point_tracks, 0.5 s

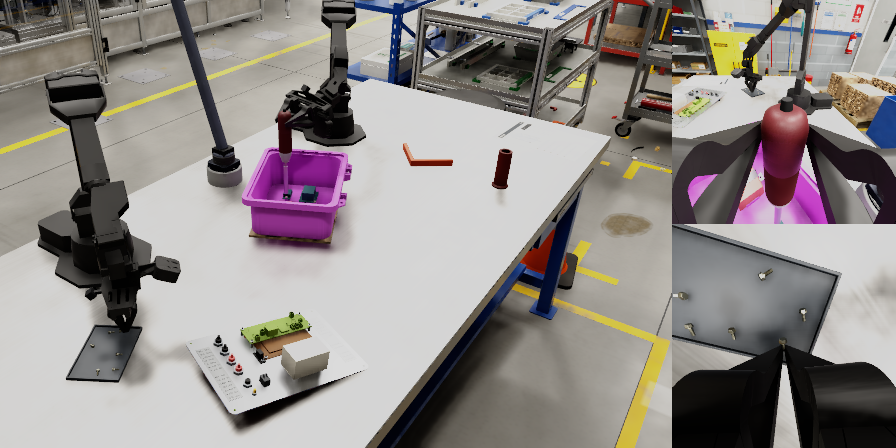R -406 199 1237, -2 86 51, -28 -50 82, 2. L -131 -256 1602, -69 56 -46, -71 -38 59, 35. Camera 852, 3 -86 -52
0: (116.3, 275.2, 1.175)
1: (125.9, 329.2, 1.228)
2: (125.8, 322.2, 1.246)
10: (316.5, 98.8, 1.657)
11: (275.8, 118.1, 1.618)
12: (290.3, 124.4, 1.585)

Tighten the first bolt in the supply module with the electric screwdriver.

0: (116.4, 275.0, 1.174)
1: (126.1, 328.9, 1.228)
2: (126.0, 322.4, 1.244)
10: (316.3, 99.5, 1.658)
11: (276.9, 119.4, 1.616)
12: (288.7, 124.6, 1.590)
